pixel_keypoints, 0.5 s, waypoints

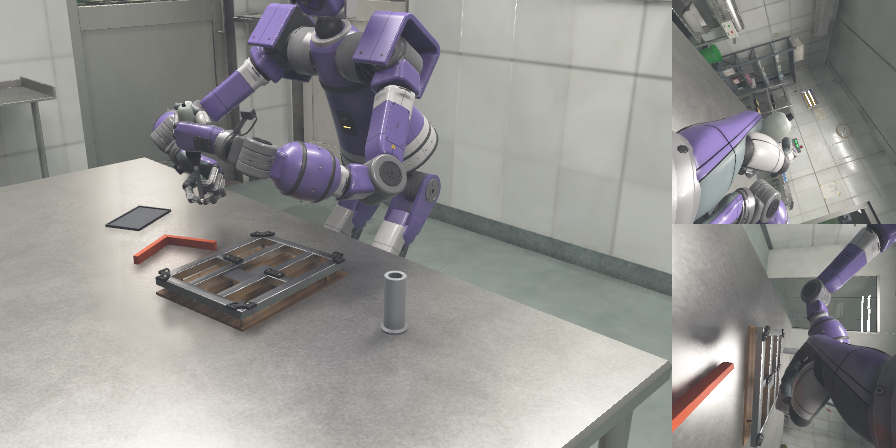R -293 -43 1600, -5 83 -56, 99 -4 -15, 0, tips 17 40 106, 19 53 108, 6 43 70, -10 41 63. L -315 -240 1532, -31 -62 72, 95 -20 24, 0, tips 35 -65 102, 20 -39 66, 6 -38 66, -10 -35 60. Base. Camera 636, -1 -94 -35

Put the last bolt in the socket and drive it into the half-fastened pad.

R374401498361466498372464497t500500500i500499500m500500501r500500501 L360373500355328500346330500t499500499i501493490m500491492r500491493 B500500500
